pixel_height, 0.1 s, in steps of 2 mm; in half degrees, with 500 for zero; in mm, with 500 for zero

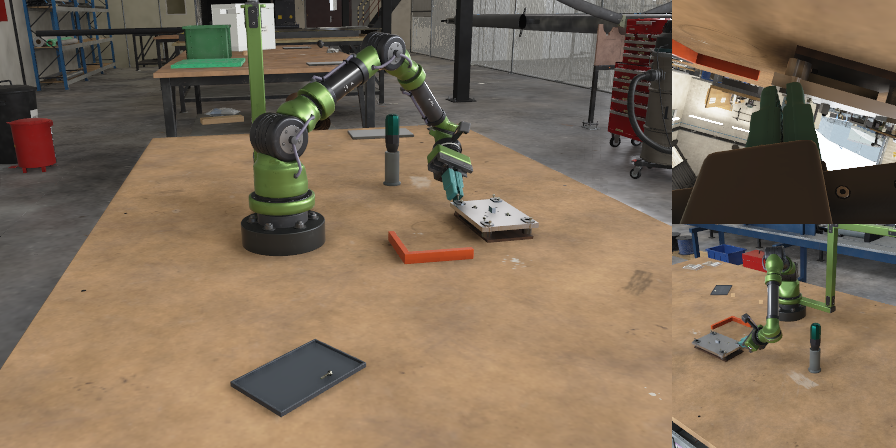R 260 392 1374, -1 52 -85, 87 42 25, 6. Camera 1199, -1 32 95, 100 2 0

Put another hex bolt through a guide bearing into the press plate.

R454193404500500500499
